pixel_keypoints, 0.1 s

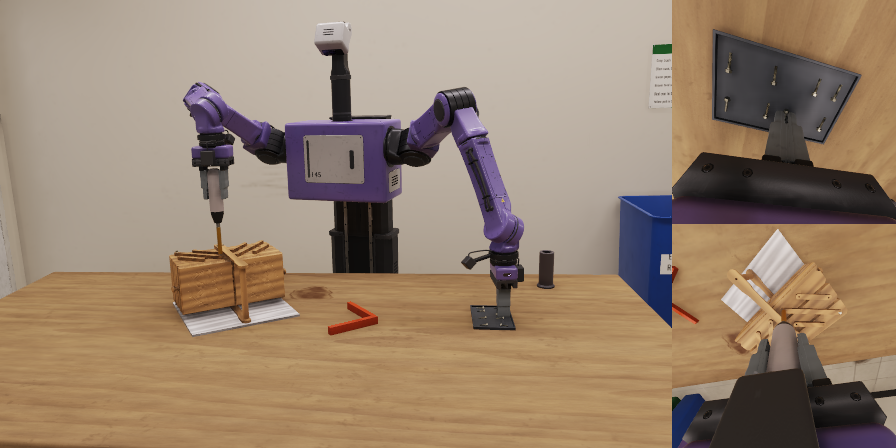R -307 -76 1572, 3 98 21, -99 0 15, 35. L 410 214 1512, 5 98 21, 8 -22 97, 2. Base. Camera 1324, -4 -98 -21

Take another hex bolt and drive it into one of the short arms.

R376387500384457502375457499 L663550498662619496663621501 B500500500
